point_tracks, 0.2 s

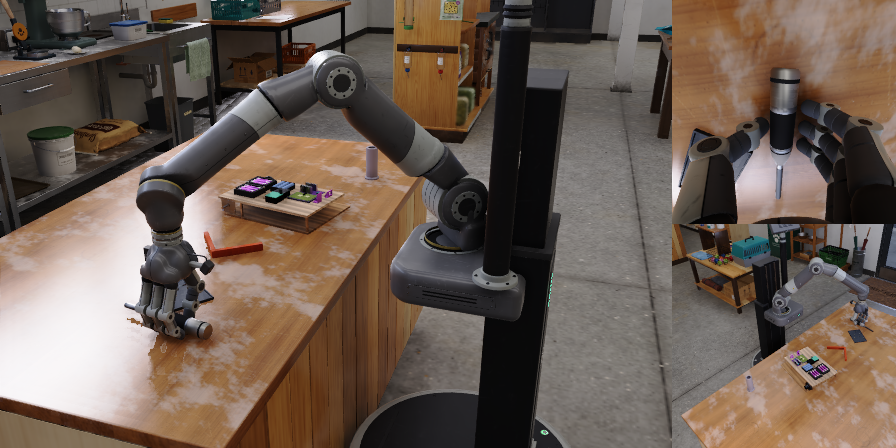R -325 195 1398, 2 92 39, -49 35 -80, 39, tips 0 -33 176, 30 30 178, 0 30 178, -30 30 178. Base. Camera 751, -2 -92 -39
0: (170.4, 265.5, 1.352)
1: (186.7, 311.3, 1.422)
2: (167.2, 324.5, 1.375)
3: (0.000, -0.033, 0.176)
4: (0.030, 0.030, 0.178)
5: (0.000, 0.030, 0.178)
6: (-0.030, 0.030, 0.178)
base: (0.000, 0.000, 0.000)

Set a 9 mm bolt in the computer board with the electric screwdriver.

0: (170.9, 265.5, 1.352)
1: (187.0, 311.3, 1.423)
2: (167.5, 324.4, 1.375)
3: (0.000, -0.032, 0.176)
4: (0.030, 0.031, 0.178)
